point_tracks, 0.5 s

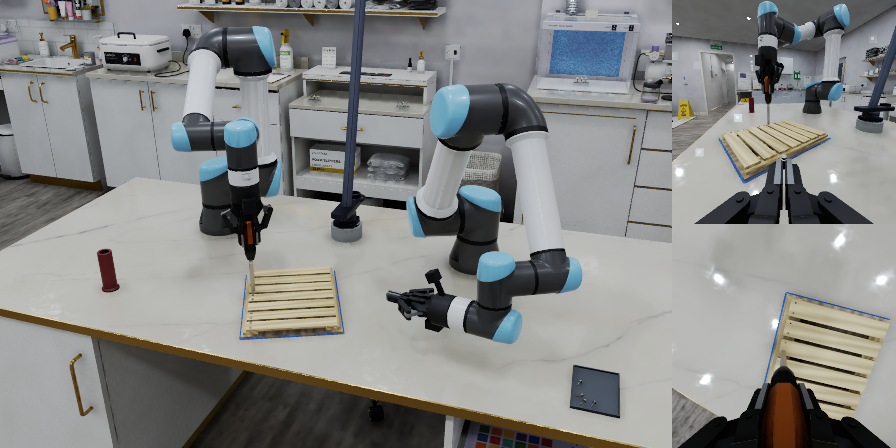R -224 33 1698, 3 92 39, 95 -15 28, 30. L 146 175 1570, -82 -17 55, 57 -35 74, 2. Camera 905, -2 -91 -41
0: (244.3, 192.0, 1.651)
1: (238.6, 237.1, 1.691)
2: (257.7, 234.2, 1.705)
10: (441.5, 308.5, 1.504)
11: (398.3, 294.5, 1.579)
12: (393.6, 298.5, 1.562)

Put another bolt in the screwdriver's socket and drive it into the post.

0: (244.5, 194.0, 1.654)
1: (240.4, 238.7, 1.695)
2: (256.1, 236.2, 1.706)
10: (437.0, 307.7, 1.511)
11: (393.8, 293.8, 1.584)
12: (389.5, 297.4, 1.569)
